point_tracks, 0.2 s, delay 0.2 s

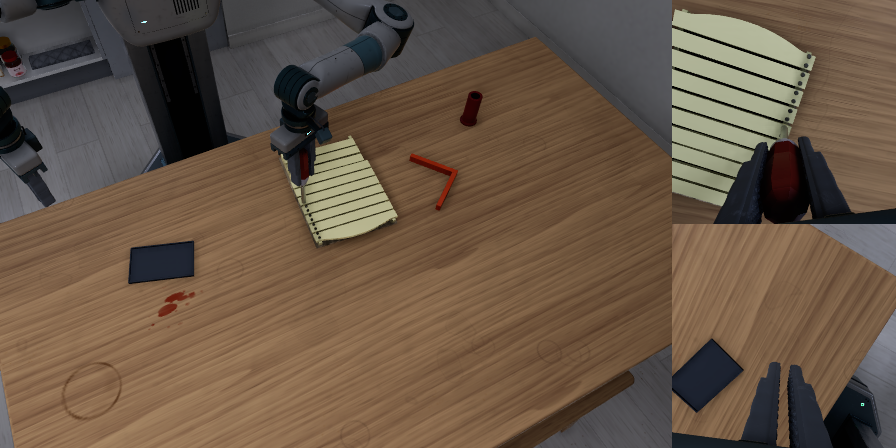R -597 -56 1137, -2 56 83, -74 -57 37, 10. L -77 -114 1282, 0 57 82, -68 60 -43, 32. Base. Camera 1133, 2 -57 -82
0: (17.2, 157.2, 1.038)
1: (47.8, 199.9, 1.131)
2: (40.0, 192.0, 1.142)
10: (299.3, 137.3, 1.184)
11: (293.9, 180.0, 1.271)
12: (309.6, 167.4, 1.293)
base: (0.000, 0.000, 0.000)

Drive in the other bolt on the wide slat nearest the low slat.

0: (17.3, 157.3, 1.038)
1: (47.9, 200.0, 1.131)
2: (40.1, 192.1, 1.142)
10: (299.3, 138.3, 1.187)
11: (298.7, 177.0, 1.280)
12: (304.7, 172.2, 1.289)
